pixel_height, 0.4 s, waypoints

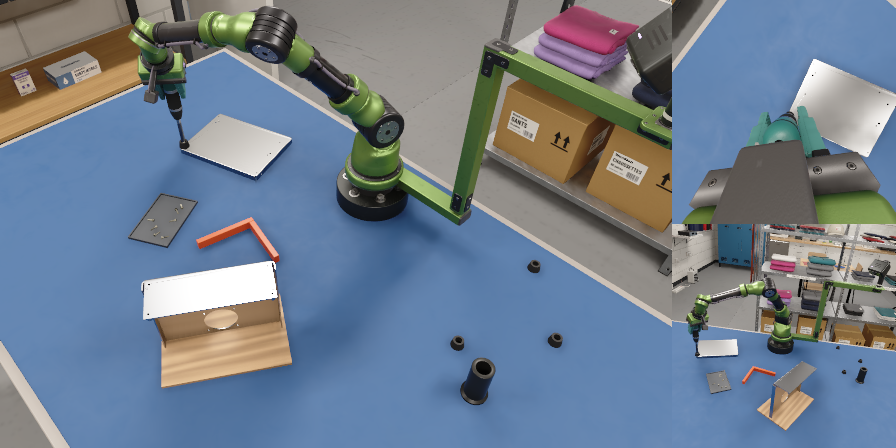R -382 741 1136, -6 89 46, 99 0 11, 37. Camera 913, 0 72 69, 100 -1 0

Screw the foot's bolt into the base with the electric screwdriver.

R172092168500508500490
